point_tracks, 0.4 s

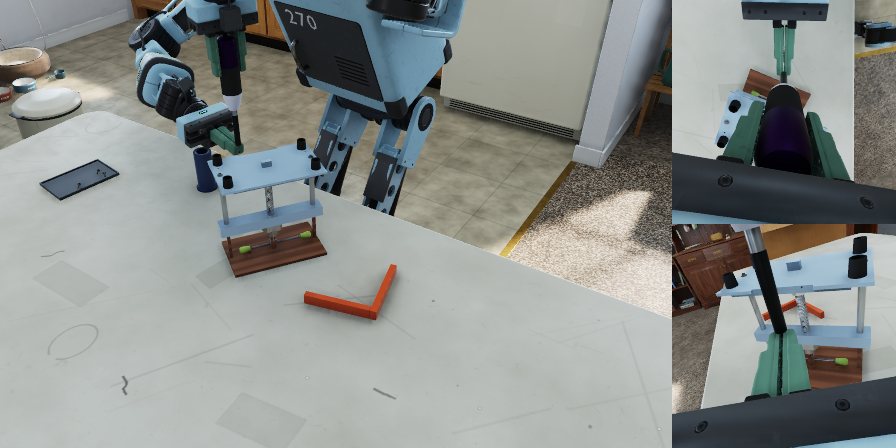R -196 -149 1232, 69 54 -49, -72 41 -56, 1. L -192 -282 1129, 1 81 59, 85 -32 42, 37. Base. Camera 762, -1 -81 -58
0: (198.8, 118.3, 1.291)
1: (239.0, 144.6, 1.238)
2: (230.2, 148.3, 1.227)
10: (219.7, -3.1, 1.058)
11: (242.2, 61.9, 1.140)
12: (212.9, 68.8, 1.117)
base: (0.000, 0.000, 0.000)

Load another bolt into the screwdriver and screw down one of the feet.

0: (198.8, 117.5, 1.290)
1: (238.8, 143.5, 1.237)
2: (230.5, 147.0, 1.226)
10: (219.6, -4.3, 1.057)
11: (232.9, 63.1, 1.132)
12: (222.2, 65.6, 1.123)
